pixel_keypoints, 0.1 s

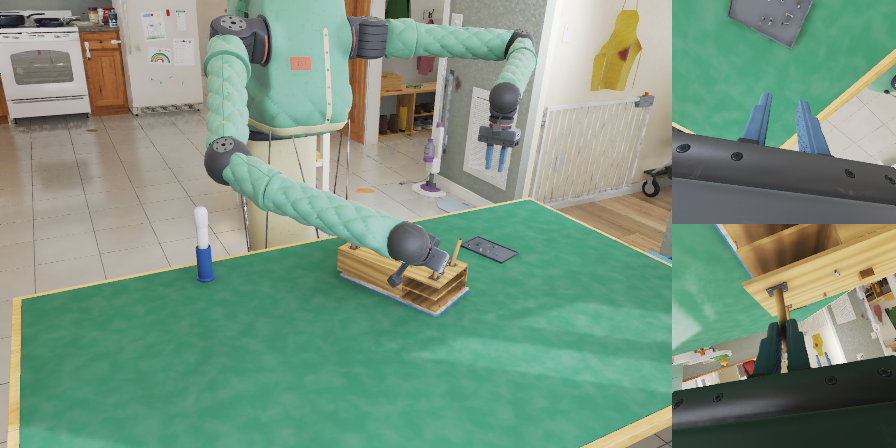R 237 91 1339, 42 24 87, -78 -39 49, 8. L 479 -174 1695, -2 91 41, -81 -26 53, 28. Base. Camera 766, 2 -91 -42

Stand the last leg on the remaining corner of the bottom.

R583541501601559503593554500 L662355500 B500500500
